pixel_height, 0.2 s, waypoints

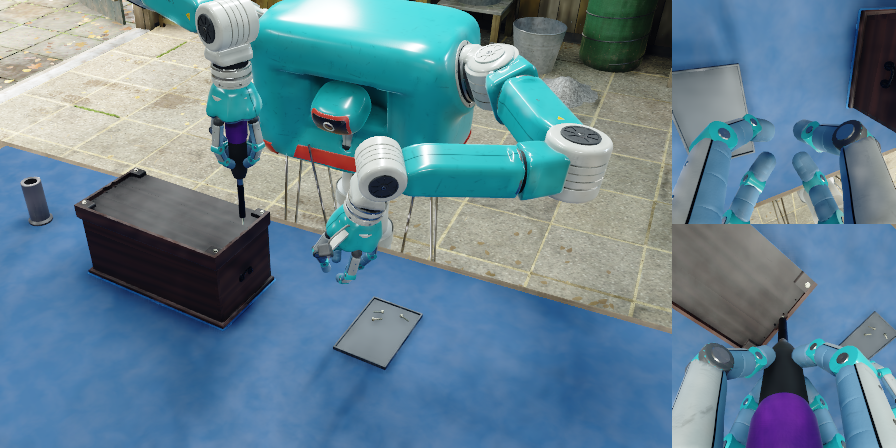R -151 549 994, 0 100 0, 81 0 -59, 22, tips 0 -18 122, 17 0 122, 0 18 123, -17 0 122. L 8 696 904, -26 94 20, -95 -21 -22, 24, tips 0 19 123, 19 0 123, 0 -18 123, -19 0 123. Base. Camera 837, 0 56 83, 100 0 0

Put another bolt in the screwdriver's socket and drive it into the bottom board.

R237155289499500499486t500523485i468494477m499469478r534494475 L348270131488537502499t500500500i500500500m500500500r500500500 B499500500
